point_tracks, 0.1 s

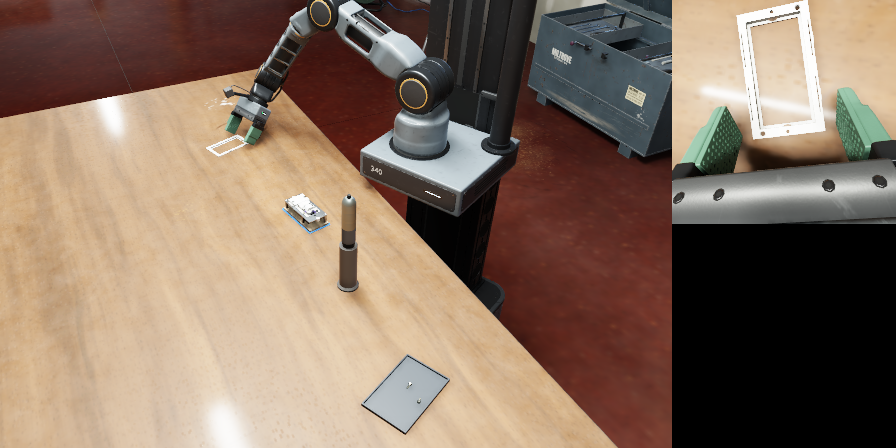R -286 -269 1835, -47 88 10, -69 -44 57, 84. Base. Camera 934, 0 -79 -61
0: (257.9, 97.2, 1.822)
1: (250.3, 139.4, 1.805)
2: (229.3, 127.1, 1.864)
base: (0.000, 0.000, 0.000)

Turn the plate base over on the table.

0: (257.9, 97.8, 1.823)
1: (250.3, 140.1, 1.806)
2: (229.4, 127.7, 1.866)
